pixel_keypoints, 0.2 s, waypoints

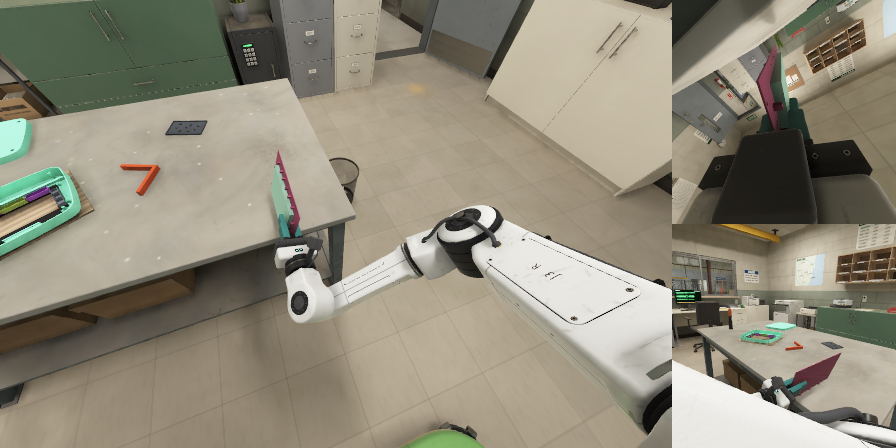R -129 -9 596, -34 -78 52, -89 8 -46, 16. Base. Head -20 56. Camera 1349, 0 -56 -83

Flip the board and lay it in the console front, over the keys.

R461553494454492485446494503 B500500500
